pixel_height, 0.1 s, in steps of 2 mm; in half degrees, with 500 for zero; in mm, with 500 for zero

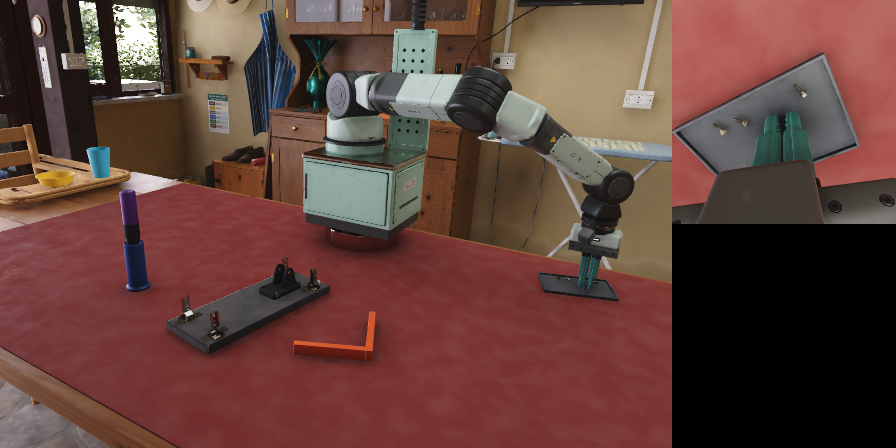R 565 463 988, 0 100 1, 86 1 -51, 6. Camera 1240, 1 33 94, 100 -2 0

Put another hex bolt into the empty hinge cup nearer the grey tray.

R585280388500500500515
